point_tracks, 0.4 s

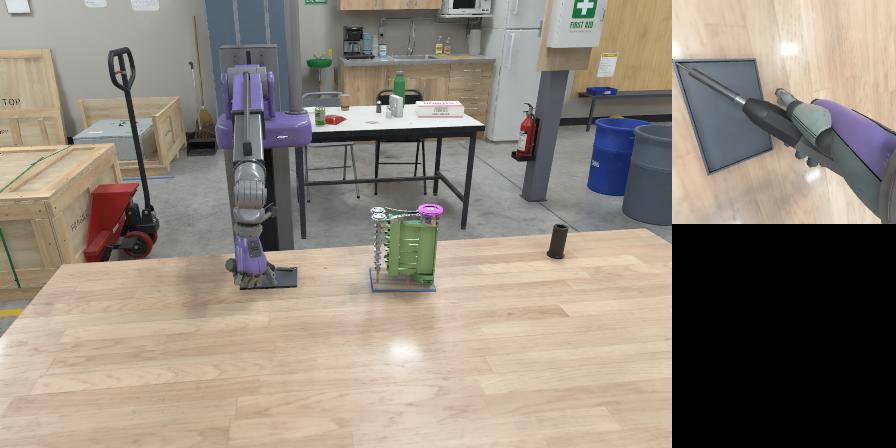R -234 142 1198, -49 63 61, 50 77 -40, 0, tips 65 96 79, 21 44 88, 5 35 82, -11 32 77, -28 39 73. Base. Camera 659, -1 -91 -42
0: (261.3, 251.2, 1.125)
1: (241.2, 275.7, 1.202)
2: (244.5, 282.2, 1.194)
3: (0.065, 0.096, 0.079)
4: (0.021, 0.044, 0.088)
5: (0.005, 0.035, 0.082)
6: (-0.011, 0.032, 0.077)
7: (-0.028, 0.039, 0.073)
base: (0.000, 0.000, 0.000)

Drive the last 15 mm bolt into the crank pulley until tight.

0: (260.5, 247.1, 1.130)
1: (242.5, 277.6, 1.199)
2: (246.4, 283.3, 1.190)
3: (0.064, 0.096, 0.079)
4: (0.021, 0.042, 0.083)
5: (0.005, 0.035, 0.077)
6: (-0.011, 0.032, 0.072)
7: (-0.028, 0.039, 0.071)
